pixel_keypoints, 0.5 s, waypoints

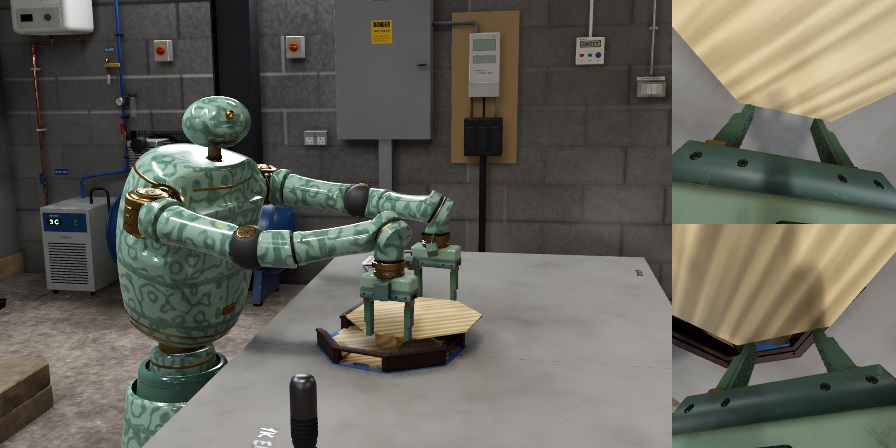R 110 224 1665, 1 99 17, 90 7 -43, 74. L 241 170 1929, 3 98 22, -90 -6 43, 75. Base. Camera 1373, -2 -98 -19

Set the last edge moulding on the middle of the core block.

R554573504532652507576660506 L597532498580602495614607497 B495491492
